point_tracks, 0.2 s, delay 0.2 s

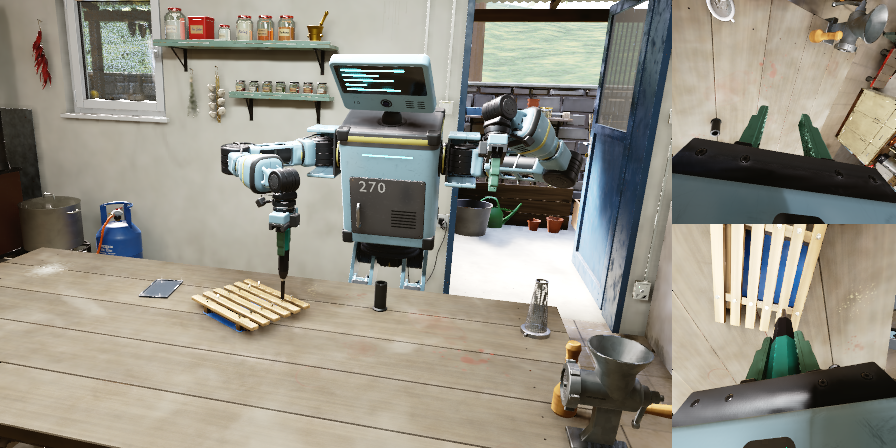R -156 76 1555, -3 96 28, 30 -26 92, 29. L 415 -104 1381, -13 98 -16, -21 -18 -96, 44. Base. Camera 691, 3 -96 -26
0: (282.9, 209.5, 1.522)
1: (279.4, 251.1, 1.533)
2: (285.8, 246.1, 1.578)
10: (495.8, 140.4, 1.400)
11: (493.3, 180.6, 1.350)
12: (491.3, 186.8, 1.412)
base: (0.000, 0.000, 0.000)

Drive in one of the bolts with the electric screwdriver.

0: (282.5, 212.4, 1.524)
1: (281.0, 252.5, 1.547)
2: (283.6, 250.5, 1.565)
10: (495.7, 140.3, 1.399)
11: (493.1, 180.6, 1.349)
12: (491.2, 186.7, 1.410)
